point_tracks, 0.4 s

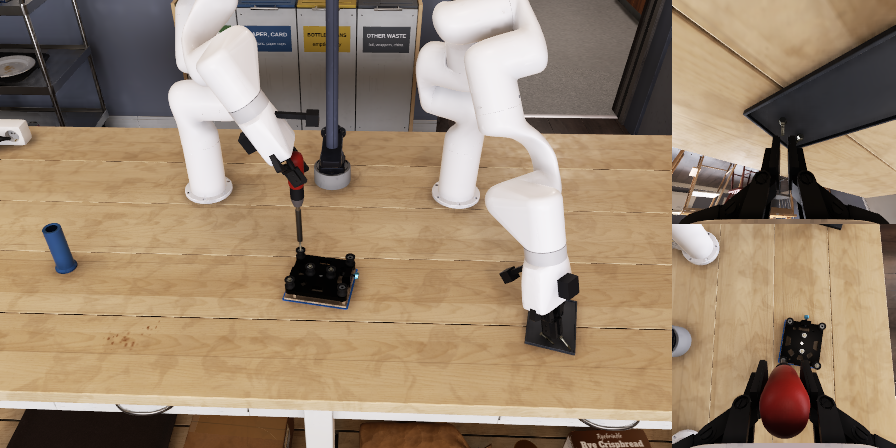R -81 -110 1202, 51 69 52, -4 62 -78, 34. L 423 195 1166, 22 90 38, 79 -39 48, 8. Camera 936, -1 -78 -63
0: (260.6, 122.6, 1.140)
1: (296.0, 161.3, 1.224)
2: (293.5, 176.1, 1.181)
10: (545.9, 269.6, 1.119)
11: (555.2, 319.4, 1.172)
12: (546.4, 326.1, 1.159)

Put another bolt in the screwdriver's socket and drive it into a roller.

0: (260.8, 125.0, 1.144)
1: (295.3, 167.9, 1.214)
2: (294.4, 173.4, 1.198)
10: (546.0, 269.5, 1.119)
11: (555.4, 319.2, 1.173)
12: (546.3, 326.2, 1.159)
